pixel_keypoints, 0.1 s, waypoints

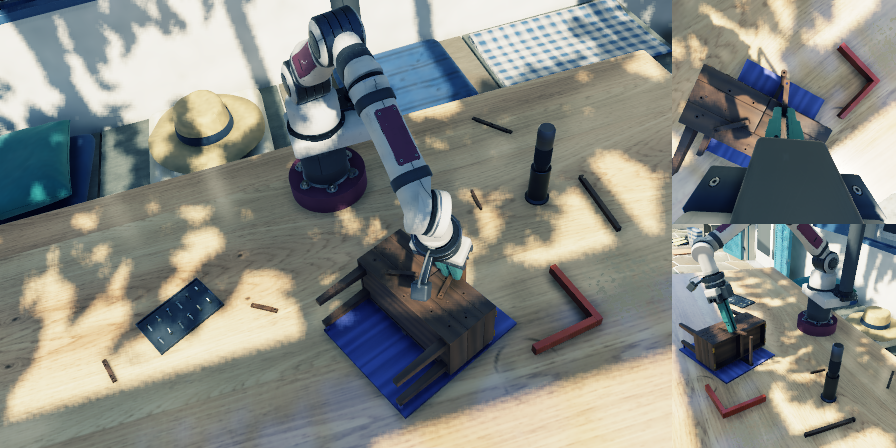R 189 77 984, 30 38 88, 86 29 -42, 7. Camera 947, -14 -66 -74

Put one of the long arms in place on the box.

R603535505608568503620575506
